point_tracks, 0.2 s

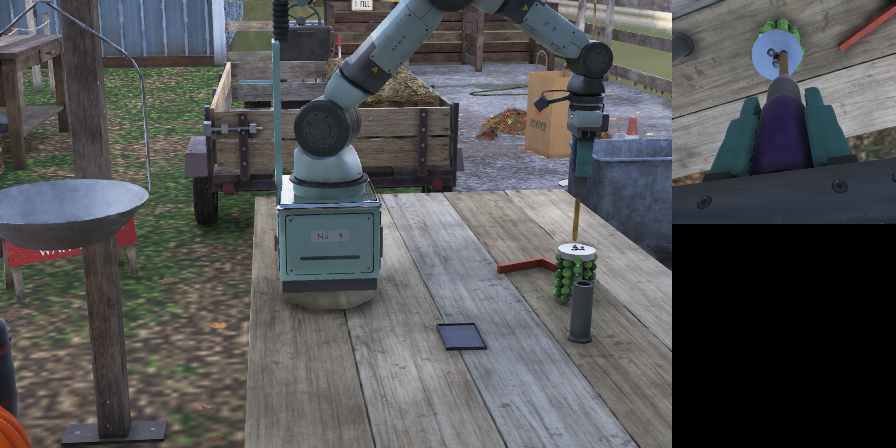R 502 -115 1809, 1 96 28, 5 -28 96, 35. Camera 694, 0 -96 -28
0: (584.1, 109.1, 1.774)
1: (582.6, 170.3, 1.783)
2: (576.8, 164.3, 1.835)

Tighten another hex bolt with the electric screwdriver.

0: (584.1, 108.6, 1.774)
1: (582.1, 169.2, 1.787)
2: (577.4, 164.4, 1.829)
